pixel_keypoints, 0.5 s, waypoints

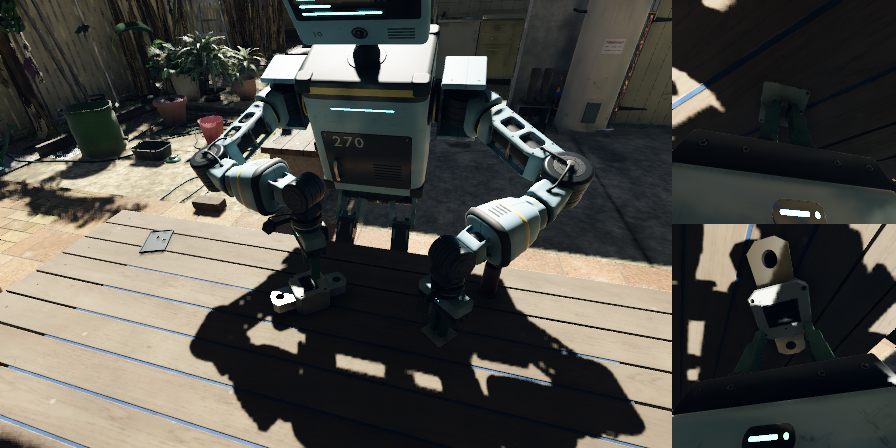R -60 105 897, 4 83 56, -38 -51 77, 51. L 236 238 844, 4 83 56, -53 -46 71, 14. Base. Camera 690, -4 -83 -55

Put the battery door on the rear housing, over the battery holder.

R468500501478575498467547504 L607592495598646490604655501 B500500500
